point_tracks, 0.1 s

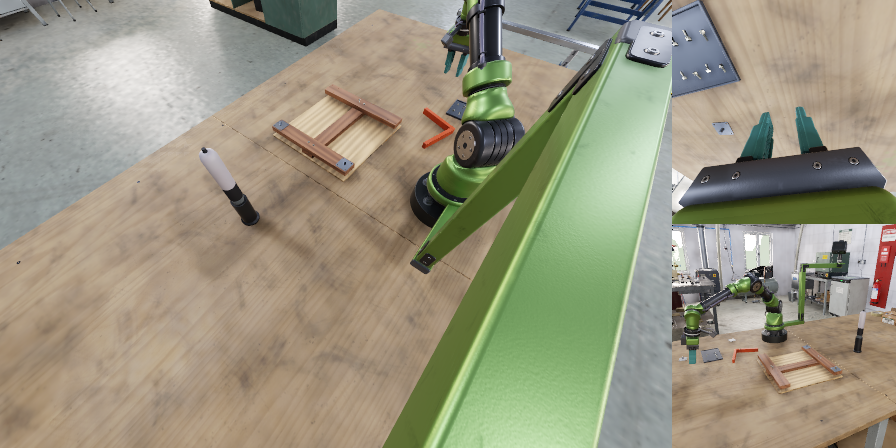R 425 -558 819, 16 42 89, -75 -54 39, 34. Camera 527, 0 -47 -88
0: (464.1, 29.6, 0.712)
1: (459.7, 70.9, 0.809)
2: (445.6, 66.8, 0.830)

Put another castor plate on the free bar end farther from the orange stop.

0: (479.7, 32.3, 0.708)
1: (473.7, 74.4, 0.801)
2: (461.6, 68.6, 0.826)
